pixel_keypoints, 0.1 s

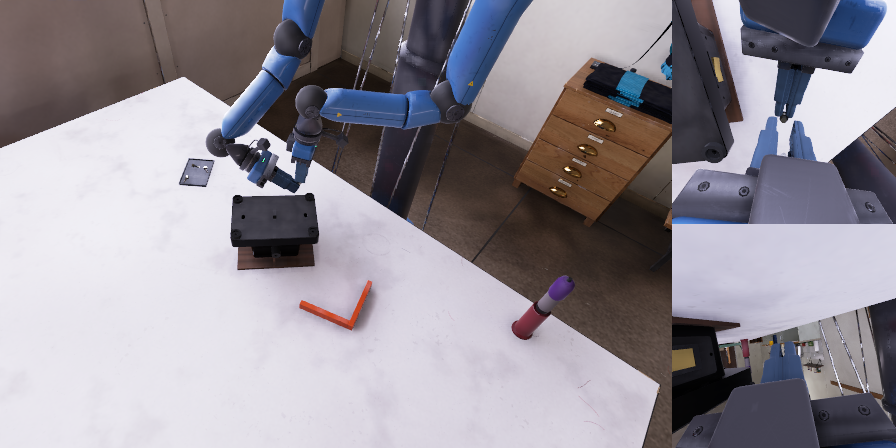R -116 -105 1116, 83 48 30, 17 -71 68, 4. L -92 -132 1081, -17 64 75, 19 -73 66, 18. Base. Camera 835, 9 -66 -75

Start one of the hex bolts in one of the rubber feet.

R420409502457444504459439498 L470372500 B500500500
